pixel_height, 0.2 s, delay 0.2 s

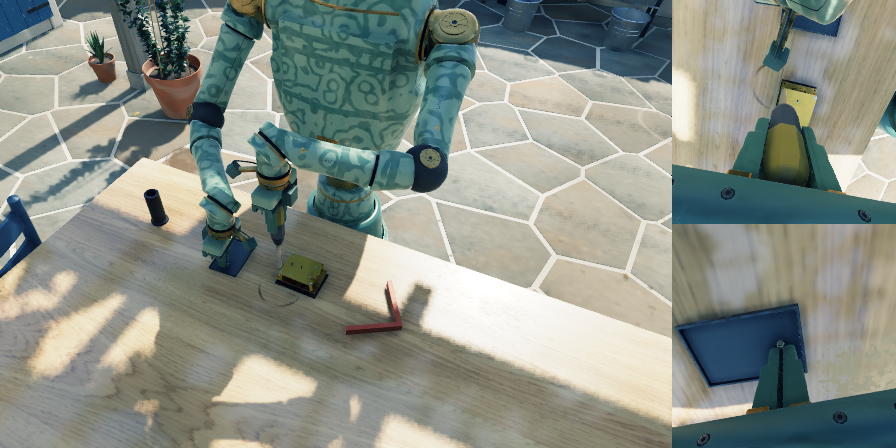R -257 959 777, -11 99 4, -30 0 -95, 2. L -105 759 726, -2 100 1, 40 0 91, 31. Base. Camera 983, 2 72 69, 100 -3 0

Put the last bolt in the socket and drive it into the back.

R222249064484501483498 L276221225500500500469 B500500500
